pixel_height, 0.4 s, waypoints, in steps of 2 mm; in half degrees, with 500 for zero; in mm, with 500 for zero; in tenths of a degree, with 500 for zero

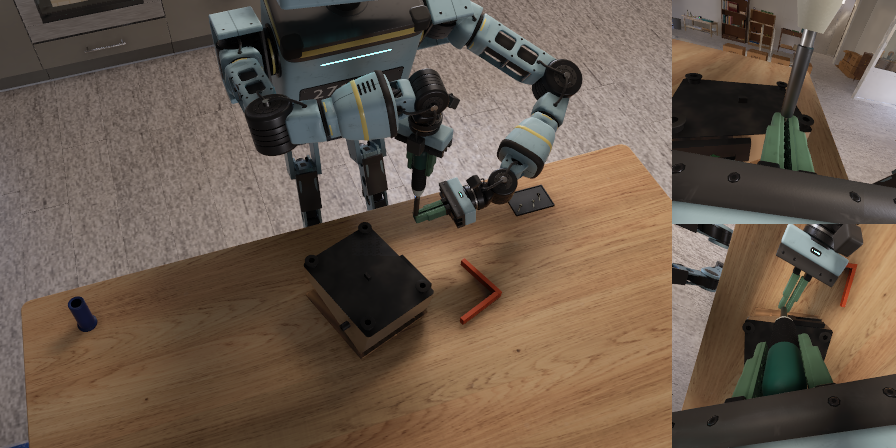R 156 1165 1074, 0 100 0, 84 0 -54, 32. L 164 1341 1077, -94 14 -30, -30 0 95, 3. Base. Camera 2300, -2 79 62, 100 2 0

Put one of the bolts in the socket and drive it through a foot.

R421163569500500501468 L418215480500500501497
